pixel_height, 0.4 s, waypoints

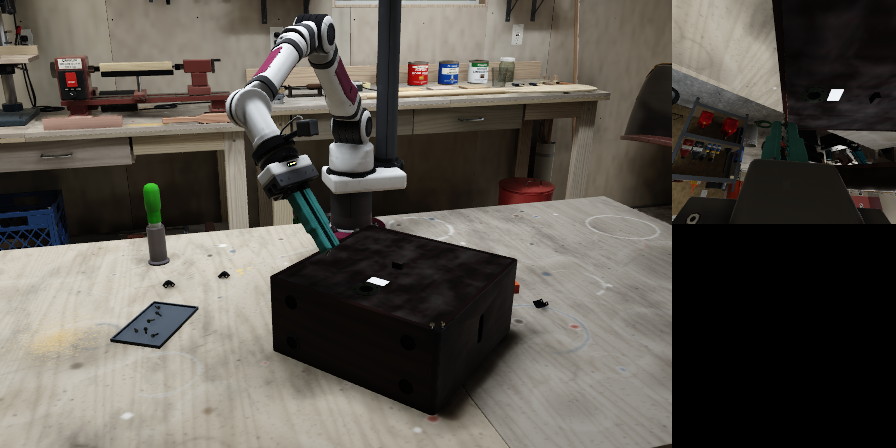R -14 333 835, 50 75 -43, 67 -2 74, 6. Camera 553, 0 34 94, 100 0 0

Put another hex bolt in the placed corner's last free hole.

R414260227460530471494
